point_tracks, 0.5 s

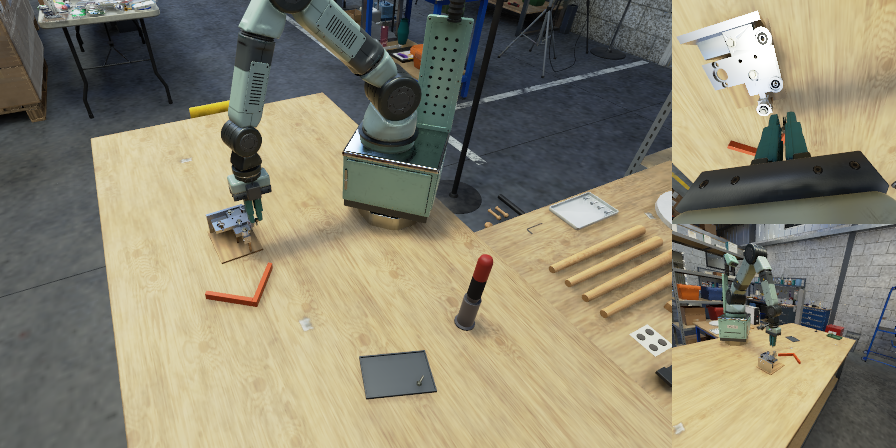R -211 -22 1110, 2 78 62, 91 -28 32, 11. Camera 841, 1 -75 -66
0: (247.1, 175.1, 1.036)
1: (248.2, 216.2, 1.105)
2: (259.6, 212.9, 1.115)

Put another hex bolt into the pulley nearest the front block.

0: (235.5, 154.4, 1.134)
1: (238.6, 197.2, 1.181)
2: (245.9, 196.2, 1.185)
